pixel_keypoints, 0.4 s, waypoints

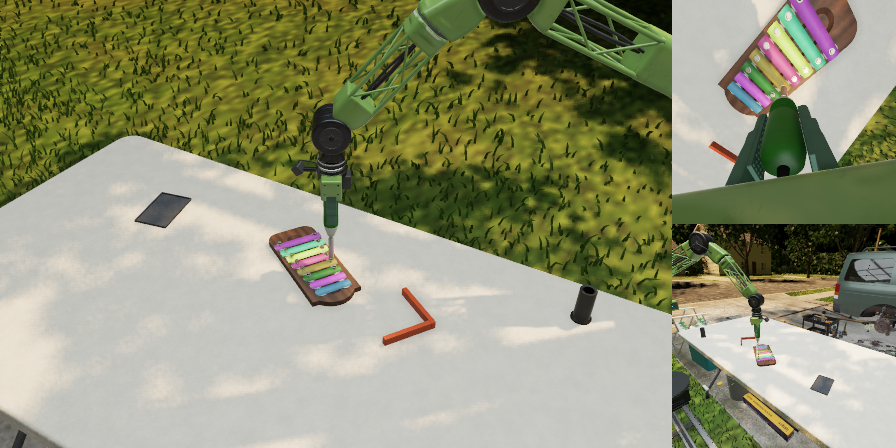R -11 -13 1664, 0 81 59, 0 -59 81, 36. Base. Camera 1123, 1 -81 -59

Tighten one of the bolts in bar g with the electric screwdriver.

R495429501497499505493485497 B501500500
